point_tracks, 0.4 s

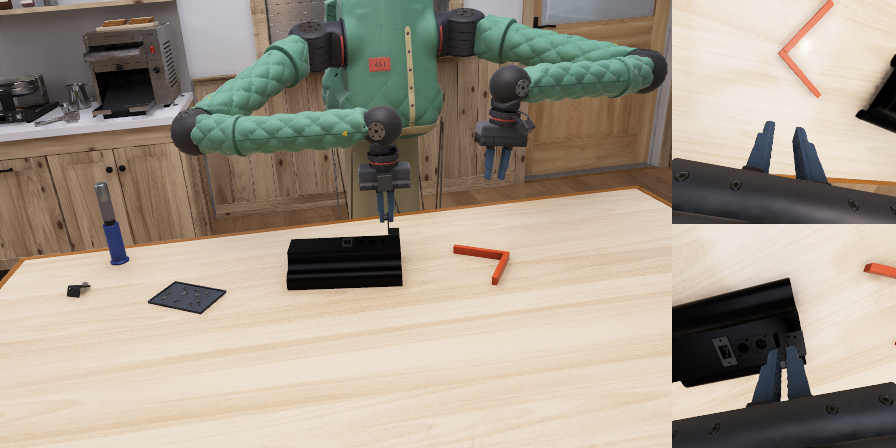R 114 -18 1284, 8 91 40, 99 -5 -8, 8. L 376 -118 1340, -5 92 38, -99 -1 -13, 23. Base. Camera 635, -8 -92 -39
0: (382.8, 164.8, 1.236)
1: (379.2, 215.5, 1.285)
2: (391.7, 214.9, 1.283)
10: (502.1, 123.0, 1.295)
11: (485.0, 173.0, 1.338)
12: (502.3, 173.4, 1.343)
base: (0.000, 0.000, 0.000)

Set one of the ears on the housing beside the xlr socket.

0: (382.8, 166.8, 1.239)
1: (381.0, 217.4, 1.287)
2: (389.8, 216.9, 1.285)
10: (497.1, 124.0, 1.295)
11: (486.4, 174.7, 1.341)
12: (503.8, 172.8, 1.344)
